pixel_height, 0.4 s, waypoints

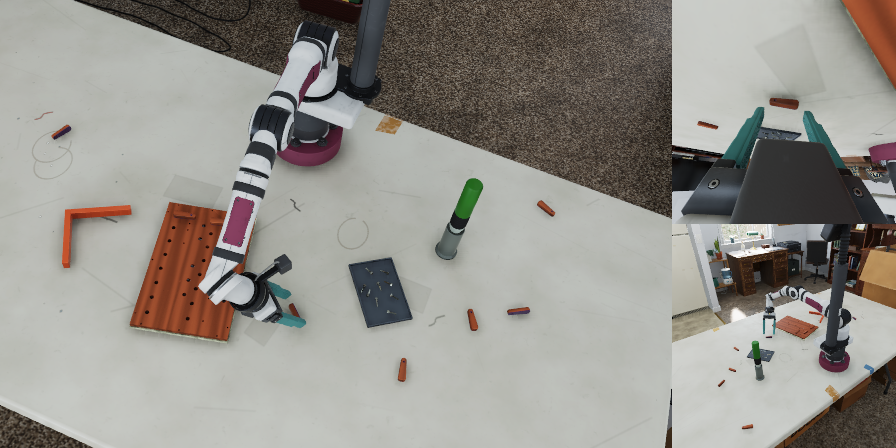R 45 1218 645, 52 81 26, -45 0 89, 58. Camera 1255, 9 82 57, 99 -11 0

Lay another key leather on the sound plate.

R290313014500499500500
